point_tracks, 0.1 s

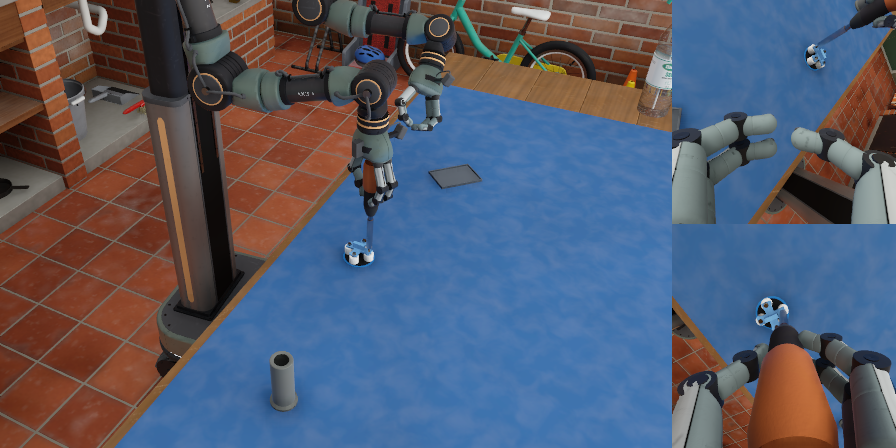R 68 -60 1299, 0 80 59, 65 45 -61, 21, tips 0 -19 145, 12 20 146, -12 17 146. L 178 -222 1517, -29 96 -4, -80 -26 -55, 11, tips 0 15 129, 12 -14 131, -12 -13 131. Base. Camera 924, 1 -79 -61
0: (371.2, 139.6, 1.227)
1: (362.2, 188.3, 1.311)
2: (376.2, 197.1, 1.286)
3: (0.000, -0.019, 0.145)
4: (0.012, 0.020, 0.146)
5: (-0.012, 0.017, 0.146)
10: (426.0, 78.6, 1.522)
11: (406.6, 125.3, 1.509)
12: (416.3, 129.8, 1.526)
13: (0.000, 0.015, 0.129)
14: (0.012, -0.014, 0.131)
15: (-0.012, -0.013, 0.131)
base: (0.000, 0.000, 0.000)

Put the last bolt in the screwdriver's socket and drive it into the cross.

0: (371.1, 140.0, 1.228)
1: (364.6, 190.2, 1.307)
2: (373.6, 195.9, 1.291)
3: (0.000, 0.004, 0.134)
4: (0.012, -0.002, 0.137)
5: (-0.012, 0.002, 0.141)
10: (426.0, 78.5, 1.522)
11: (406.5, 125.2, 1.509)
12: (416.4, 129.7, 1.526)
